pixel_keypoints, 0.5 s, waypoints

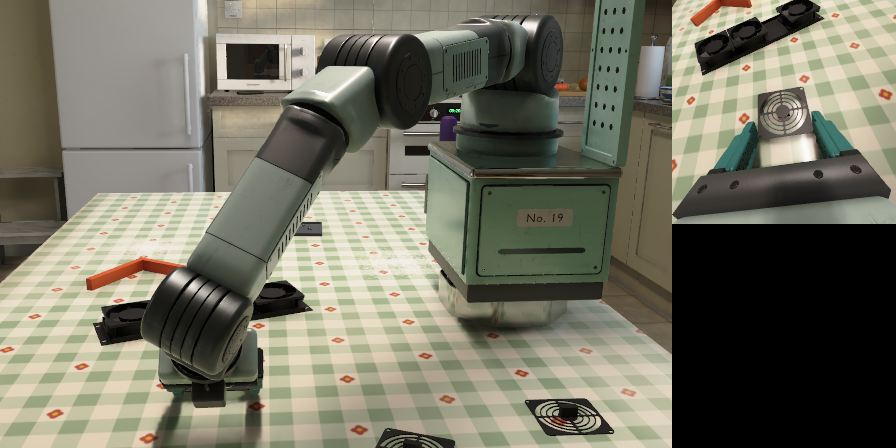R -136 179 801, -8 43 90, 100 -1 10, 74. Camera 400, 1 -97 -25

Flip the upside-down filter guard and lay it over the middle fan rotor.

R363601531339700506417705490
